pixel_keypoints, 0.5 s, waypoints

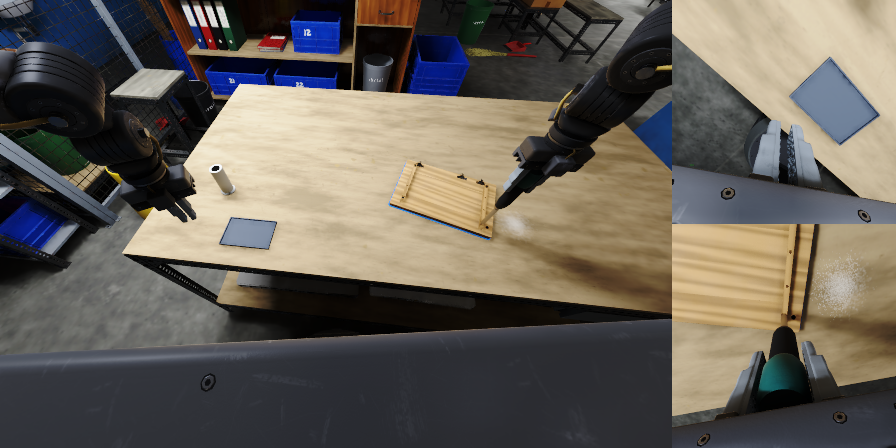R 436 -90 534, 0 54 84, 99 9 -6, 36. L -350 -21 527, 0 54 84, 91 -35 23, 9. Base. Camera 583, 0 -54 -84

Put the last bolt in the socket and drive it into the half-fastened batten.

R722382507675443503685444507 L317430501360481502344489499 B500500500
